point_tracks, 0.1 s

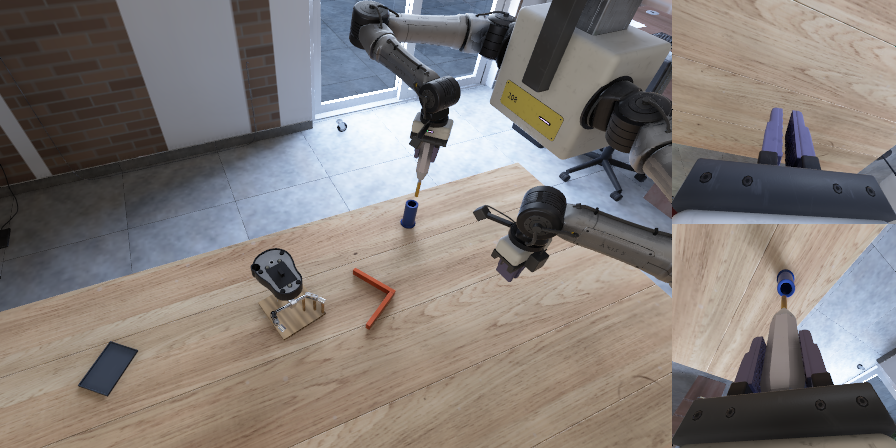R 243 -191 1091, -2 67 74, -92 -29 24, 34. L 361 97 847, -2 68 74, 86 -36 36, 8. Base. Camera 1701, 2 -68 -73
0: (434.1, 113.1, 1.003)
1: (435.0, 154.6, 1.085)
2: (415.5, 149.6, 1.098)
10: (529.2, 231.2, 0.759)
11: (512.4, 266.5, 0.852)
12: (502.9, 271.9, 0.842)
base: (0.000, 0.000, 0.000)

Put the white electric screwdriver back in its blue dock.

0: (431.3, 118.9, 1.012)
1: (426.3, 158.0, 1.098)
2: (419.1, 156.1, 1.103)
10: (529.1, 231.3, 0.758)
11: (512.5, 266.4, 0.852)
12: (502.6, 272.0, 0.842)
